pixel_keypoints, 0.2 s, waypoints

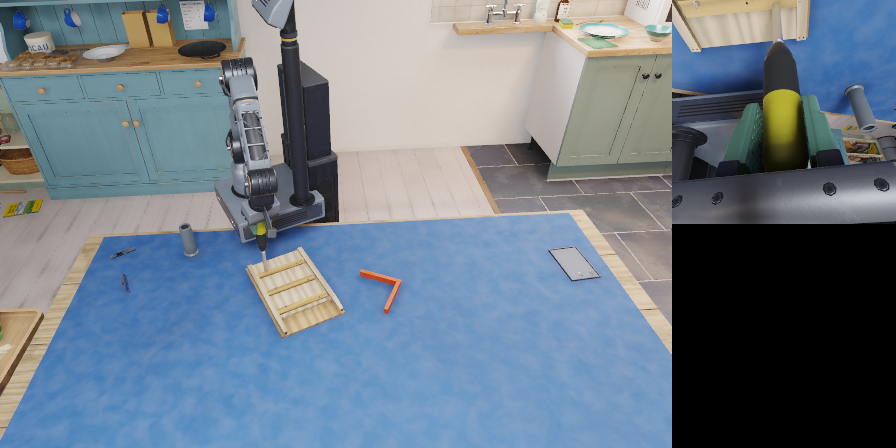R -225 3 1446, -16 60 78, -83 34 -43, 32. Base. Camera 1085, -3 -79 -61

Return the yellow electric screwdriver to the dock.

R424460499426497495419501504 B501500500
